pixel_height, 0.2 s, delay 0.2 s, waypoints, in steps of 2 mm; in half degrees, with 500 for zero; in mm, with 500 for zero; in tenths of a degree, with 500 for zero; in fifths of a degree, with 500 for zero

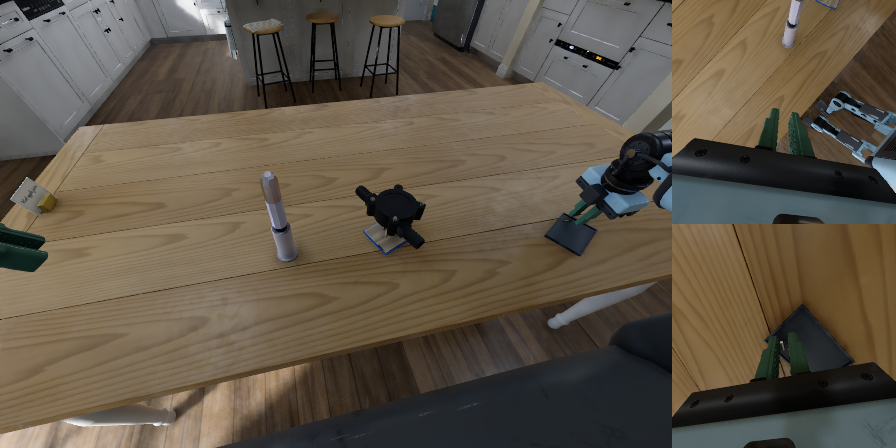R 599 467 415, 13 98 13, 15 11 -98, 14. L -304 206 138, 32 91 28, 67 0 -74, 15. Base. Head -12 50. Camera 1257, 0 77 64, 100 0 0

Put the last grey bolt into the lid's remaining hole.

R575216392500503500500 L023250525 B500500500 E503501
